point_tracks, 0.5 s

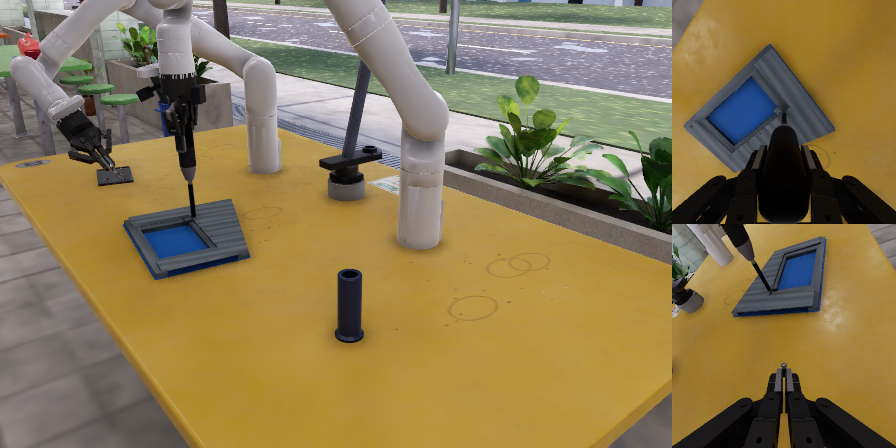R -588 -159 1472, 66 75 -5, -69 58 -44, 2. L -340 -191 1292, 0 92 39, 17 -38 91, 37. Camera 536, 0 -92 -39
0: (75.4, 126.3, 1.478)
1: (108.9, 158.8, 1.477)
2: (101.5, 163.3, 1.467)
10: (177.8, 83.9, 1.245)
11: (188.7, 135.1, 1.318)
12: (178.3, 141.4, 1.266)

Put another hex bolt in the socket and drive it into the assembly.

0: (75.4, 126.3, 1.478)
1: (108.6, 159.0, 1.477)
2: (101.8, 163.1, 1.468)
10: (178.2, 86.4, 1.247)
11: (185.8, 139.4, 1.302)
12: (182.1, 141.7, 1.284)
